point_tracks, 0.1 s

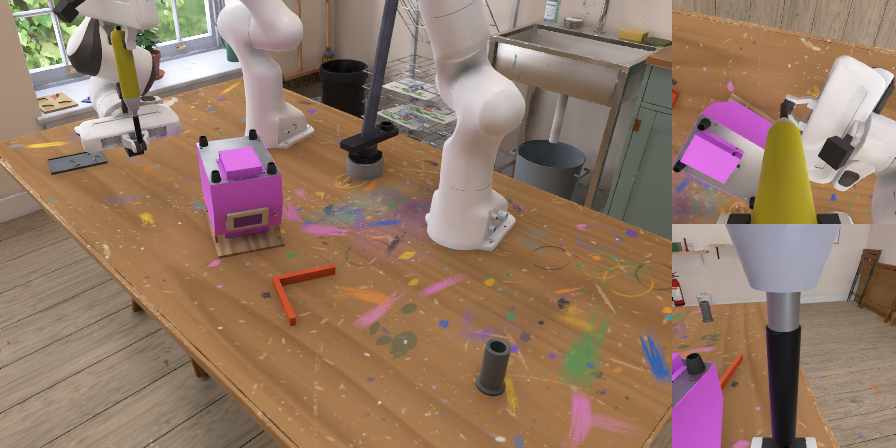R -400 -160 1176, 51 58 -63, -85 28 -44, 2. L -393 -336 1054, 0 84 54, -80 -32 50, 34. Camera 735, 0 -84 -54
0: (122.4, 116.8, 1.252)
1: (144.2, 143.2, 1.181)
2: (133.4, 145.5, 1.171)
10: (106.3, -31.7, 0.990)
11: (111.0, 36.8, 1.068)
12: (129.0, 41.6, 1.041)

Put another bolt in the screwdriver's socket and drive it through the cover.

0: (122.1, 116.7, 1.251)
1: (144.8, 143.0, 1.181)
2: (132.4, 145.7, 1.170)
10: (105.7, -31.1, 0.991)
11: (117.6, 38.4, 1.062)
12: (123.1, 40.5, 1.051)
